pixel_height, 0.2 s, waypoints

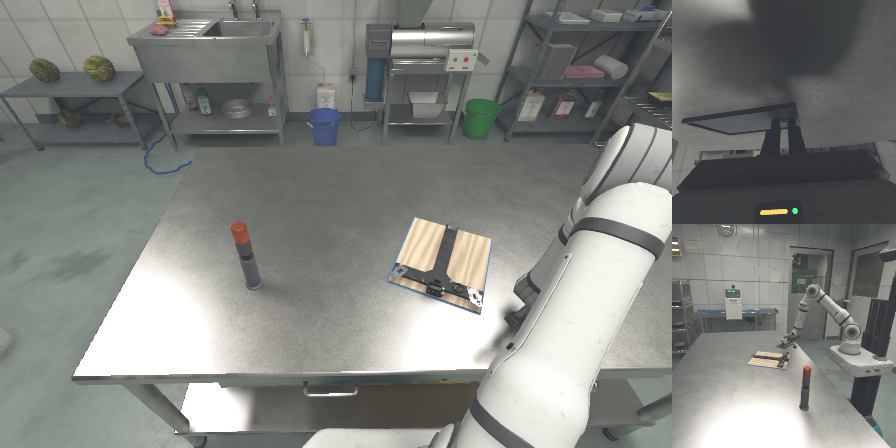R 551 713 476, 61 69 39, -54 0 84, 10. Base. Head 0 43. Camera 731, 0 69 73, 100 0 0

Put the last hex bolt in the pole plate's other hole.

R548298017500500500497 B500500500
